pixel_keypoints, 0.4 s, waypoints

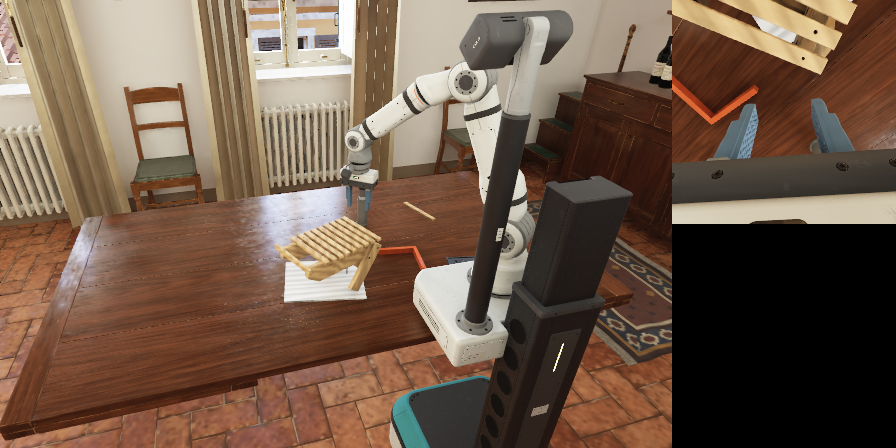R 72 -63 1431, 1 85 53, -91 -21 35, 50. Base. Camera 874, 0 -86 -50

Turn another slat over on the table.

R540407536547463526531451540 B500500500
